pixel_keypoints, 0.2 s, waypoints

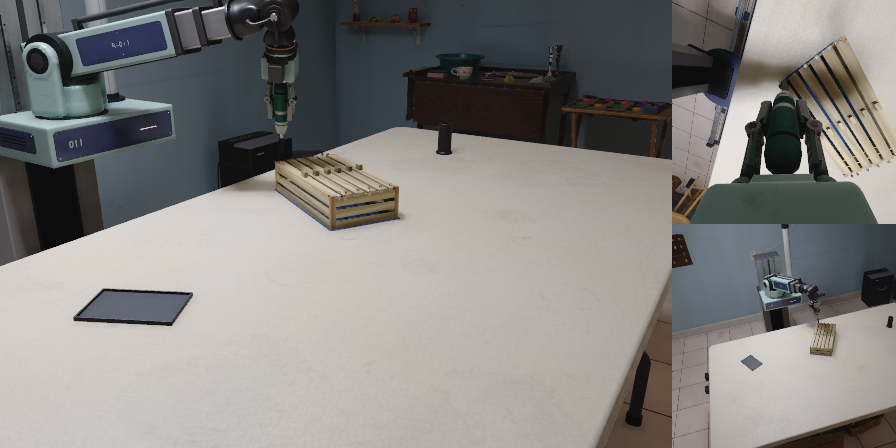R -124 -254 1427, -4 80 60, 99 13 -11, 30. Base. Camera 449, -1 -94 -35

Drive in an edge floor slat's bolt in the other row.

R446268475441336486450338489 B500500500
